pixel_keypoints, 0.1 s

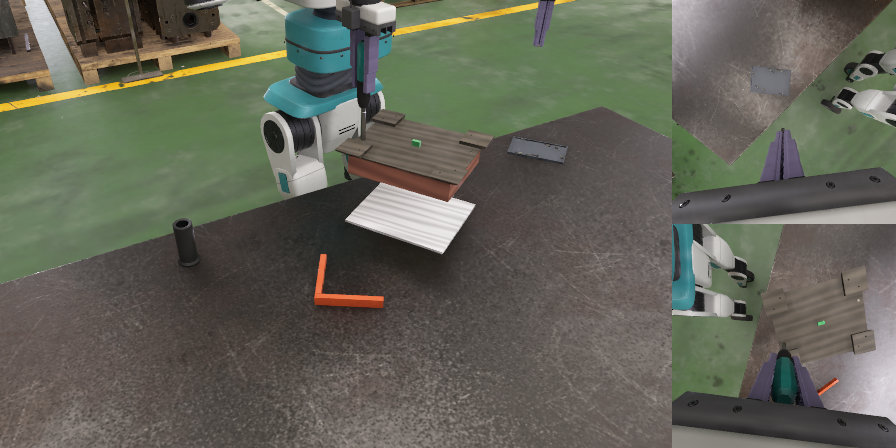R 57 -289 1214, 1 81 59, 60 47 -65, 27. L 540 -488 1573, 1 80 60, -99 -9 13, 2. Base. Camera 802, 0 -81 -59

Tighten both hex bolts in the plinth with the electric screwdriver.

R528204500519288495534294507 L710157500698226500702226500 B500500500
